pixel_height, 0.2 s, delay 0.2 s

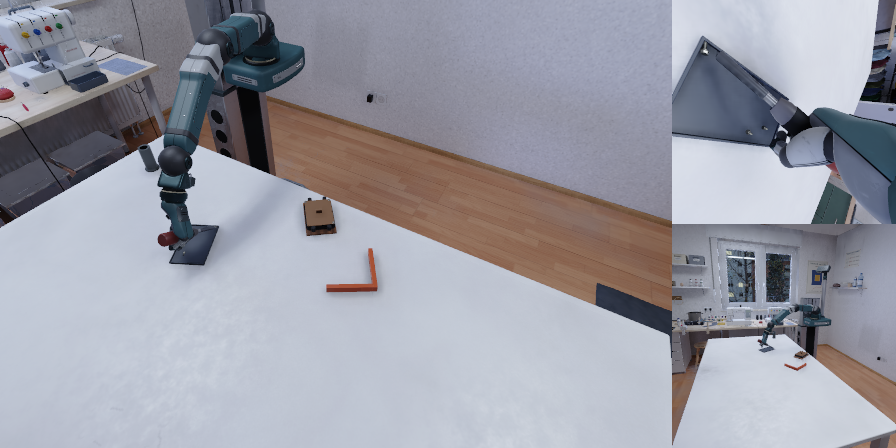R -441 735 630, -63 75 -22, 66 36 -66, 0, tips 35 65 102, 21 40 65, 6 40 64. Base. Camera 780, 1 71 70, 100 -2 0

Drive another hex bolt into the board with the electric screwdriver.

R165240069487497504500t500501500i501509494m500505497 B500500500
